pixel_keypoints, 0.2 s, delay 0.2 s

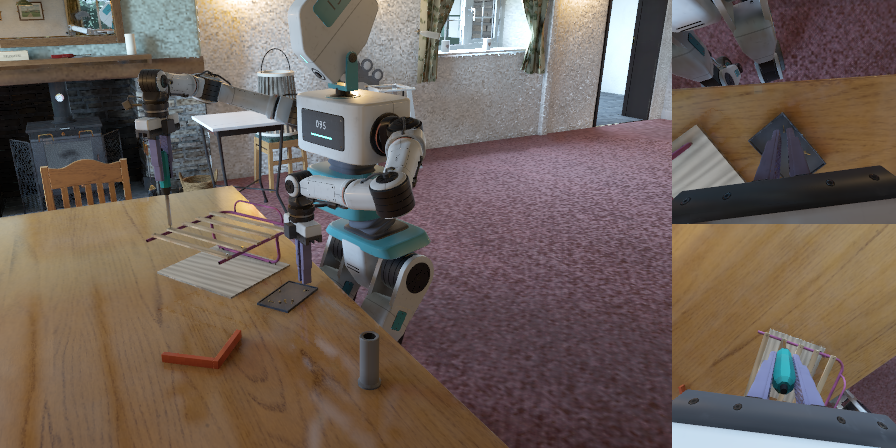R -483 -138 1653, 2 94 35, 40 -32 86, 28. L -83 141 1558, 3 94 35, 49 30 -82, 12. Base. Camera 1477, -2 -94 -35

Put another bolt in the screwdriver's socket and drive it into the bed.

R323362500326426507331423492 L466515500 B500500500
